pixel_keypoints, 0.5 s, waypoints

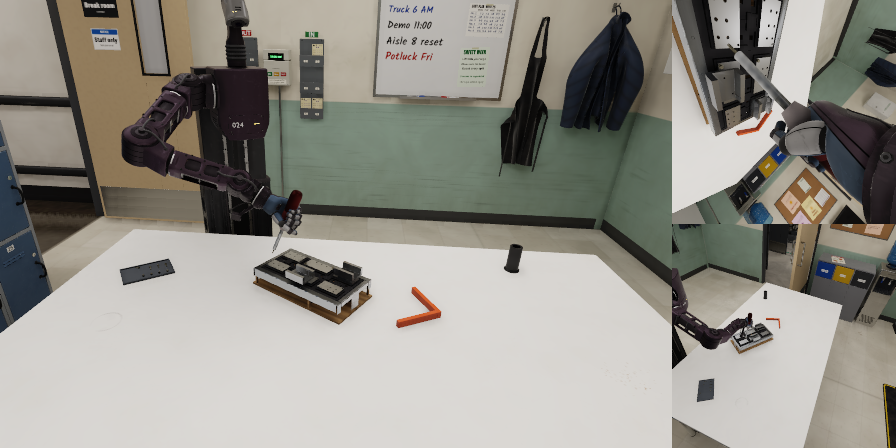R -102 16 1084, 63 61 -48, 55 8 83, 0, tips 31 55 86, 16 29 61, 5 27 61, -7 23 58, -18 23 58. Base. Camera 671, 2 -91 -41

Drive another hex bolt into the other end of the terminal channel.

R466484486501512498503513499t498503498i502510485m499510486r498513487l499512479 B500500500
